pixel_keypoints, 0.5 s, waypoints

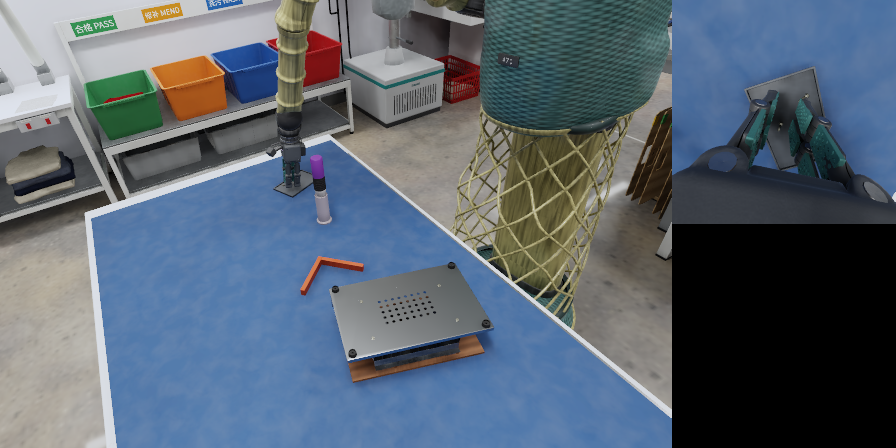R -154 -155 1512, -2 80 59, -29 -57 77, 26. Base. Camera 831, -9 -78 -61

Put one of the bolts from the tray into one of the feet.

R454386500456436503454428497 B500500500
